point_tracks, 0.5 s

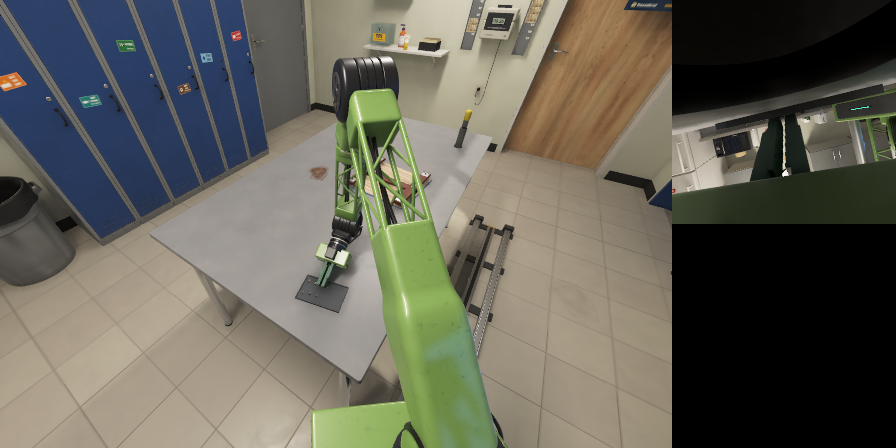R -51 206 873, -38 87 -30, 90 28 -32, 6. Base. Head -5 42. Camera 748, 0 -74 -67
0: (333.3, 253.1, 0.909)
1: (315.6, 285.3, 0.877)
2: (322.7, 288.2, 0.869)
base: (0.000, 0.000, 0.000)
head: (-0.089, 0.733)

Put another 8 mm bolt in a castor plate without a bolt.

0: (333.1, 250.0, 0.898)
1: (315.9, 282.8, 0.865)
2: (321.5, 285.1, 0.859)
head: (-0.086, 0.734)
